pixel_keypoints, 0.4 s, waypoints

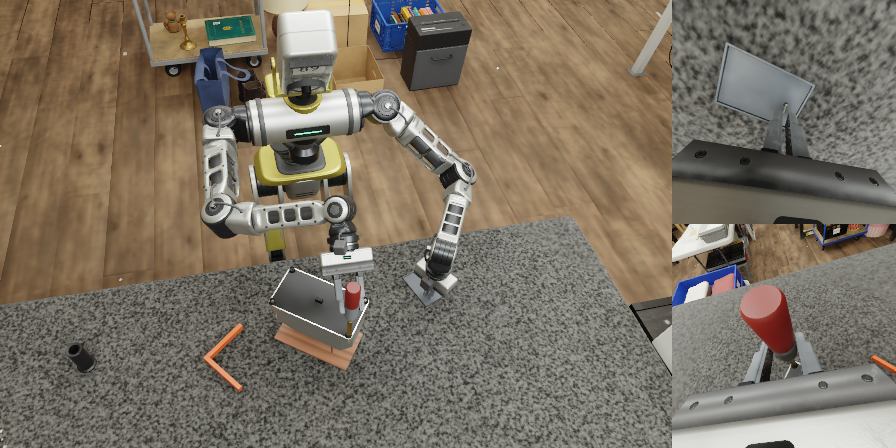R 33 176 1102, 12 99 1, -98 12 -12, 32. L 268 200 1476, -3 61 79, 69 58 -43, 7. Base. Camera 1316, 3 -61 -79

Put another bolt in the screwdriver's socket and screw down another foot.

R508541505519622504509624508 L599569500596609499587597501 B500500500
